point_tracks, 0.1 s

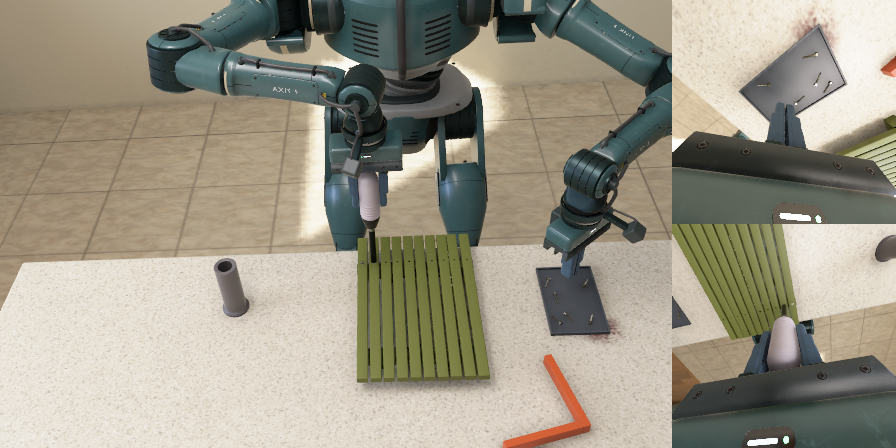R 55 -43 1188, 8 72 69, -100 4 7, 34. L 395 75 1217, 8 72 69, -78 48 -41, 2. Base. Camera 986, -8 -72 -69
0: (364.4, 138.8, 1.105)
1: (384.8, 196.3, 1.186)
2: (352.2, 197.8, 1.190)
10: (580.0, 215.9, 1.135)
11: (565.0, 270.8, 1.213)
12: (573.3, 264.3, 1.222)
base: (0.000, 0.000, 0.000)

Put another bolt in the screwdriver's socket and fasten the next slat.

0: (364.2, 140.8, 1.108)
1: (374.6, 198.5, 1.190)
2: (362.3, 199.1, 1.191)
10: (580.0, 216.2, 1.135)
11: (565.2, 270.7, 1.213)
12: (572.9, 264.7, 1.222)
